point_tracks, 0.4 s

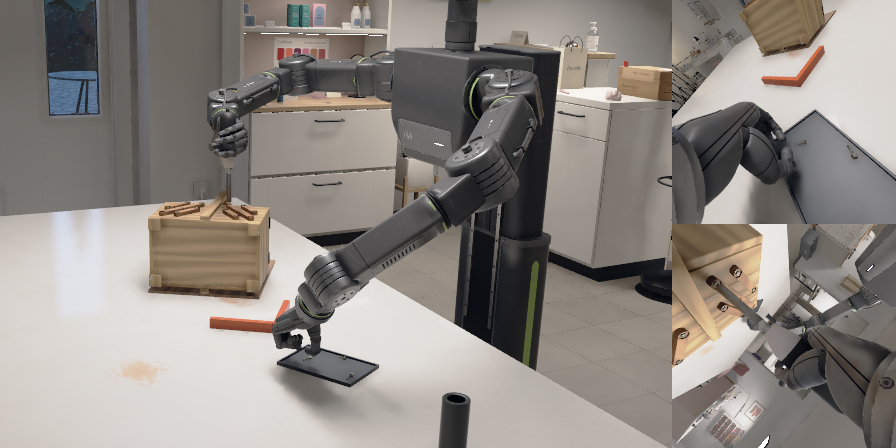R -246 -152 1808, -41 41 -81, 90 30 -31, 0, tips 13 39 102, 17 47 104, 5 28 97, -11 39 103, -24 40 91. L -56 221 1485, 10 90 43, 78 19 -60, 3, tips 14 -28 90, 15 -51 92, 5 -36 62, -8 -33 55, -18 -33 50. Base. Camera 622, 4 -97 -26
0: (245.4, 131.6, 1.906)
1: (212.7, 148.9, 1.811)
2: (220.9, 151.5, 1.805)
3: (0.013, 0.039, 0.102)
4: (0.017, 0.047, 0.104)
5: (0.005, 0.028, 0.097)
6: (-0.011, 0.039, 0.103)
7: (-0.024, 0.040, 0.091)
10: (293.6, 291.7, 1.434)
11: (307.3, 354.2, 1.478)
12: (297.0, 350.4, 1.492)
13: (0.014, -0.028, 0.090)
14: (0.015, -0.051, 0.092)
15: (0.005, -0.036, 0.062)
16: (-0.008, -0.033, 0.055)
17: (-0.018, -0.033, 0.050)
base: (0.000, 0.000, 0.000)

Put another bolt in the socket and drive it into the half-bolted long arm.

0: (245.5, 131.1, 1.905)
1: (212.8, 148.7, 1.811)
2: (221.1, 151.3, 1.805)
3: (0.010, 0.050, 0.097)
4: (0.017, 0.038, 0.101)
5: (0.005, 0.027, 0.096)
7: (-0.024, 0.039, 0.091)
10: (296.6, 293.7, 1.444)
11: (310.0, 355.7, 1.488)
12: (299.7, 352.0, 1.502)
15: (0.005, -0.037, 0.062)
16: (-0.008, -0.034, 0.055)
